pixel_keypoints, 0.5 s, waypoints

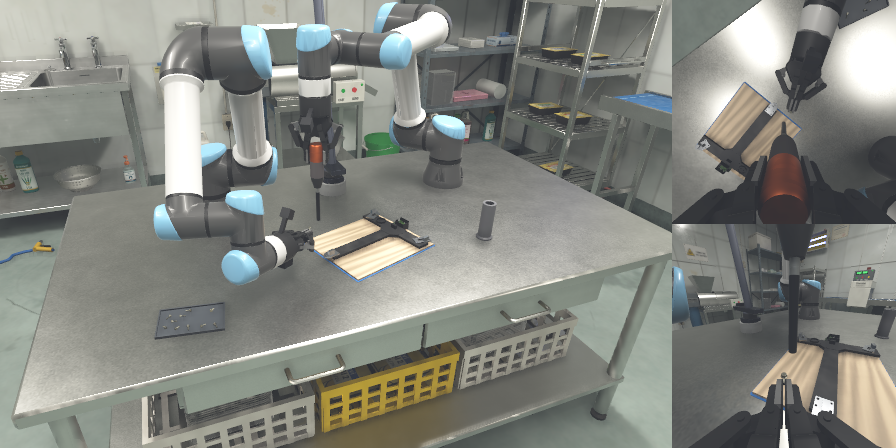R -81 29 1237, 45 -23 86, 89 22 -40, 2. L -49 -174 1175, 1 88 47, -98 -9 18, 35. Camera 700, 0 -88 -48

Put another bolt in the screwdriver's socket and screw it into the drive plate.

R434528513465514501469515502 L471325484469396483476397488
